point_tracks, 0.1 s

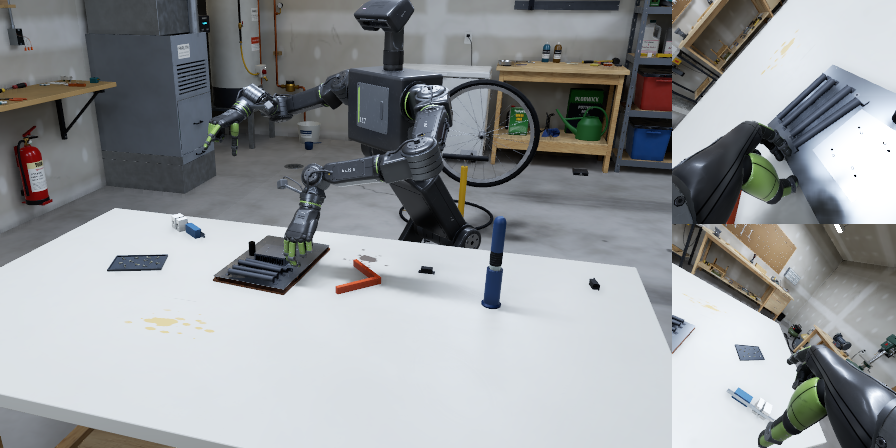R -368 -236 1879, -23 97 10, -62 -7 -78, 72, tips 15 -12 123, 15 106 123, 6 43 75, -10 40 66, -21 39 59. L -100 92 1602, 7 87 49, 46 -46 76, 29, tips 15 -25 124, 23 -69 126, 6 -69 125, -10 -41 66, -21 -39 60. Base. Camera 1476, 0 -93 -36
0: (227.2, 111.4, 1.867)
1: (230.3, 151.0, 1.915)
2: (207.9, 146.2, 1.843)
3: (0.015, -0.012, 0.123)
4: (0.015, 0.106, 0.123)
5: (0.006, 0.043, 0.075)
6: (-0.010, 0.040, 0.066)
7: (-0.021, 0.039, 0.059)
10: (293.6, 218.1, 1.544)
11: (302.8, 252.2, 1.621)
12: (293.6, 261.4, 1.584)
13: (0.015, -0.025, 0.124)
14: (0.023, -0.069, 0.126)
15: (0.006, -0.069, 0.125)
16: (-0.010, -0.041, 0.066)
17: (-0.021, -0.039, 0.060)
base: (0.000, 0.000, 0.000)

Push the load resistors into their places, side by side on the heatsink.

0: (227.1, 111.4, 1.867)
1: (230.3, 151.1, 1.915)
2: (207.7, 146.3, 1.843)
5: (0.006, 0.043, 0.074)
10: (293.3, 220.3, 1.546)
11: (302.6, 254.3, 1.623)
12: (293.3, 263.6, 1.586)
13: (0.015, -0.025, 0.125)
17: (-0.021, -0.039, 0.059)
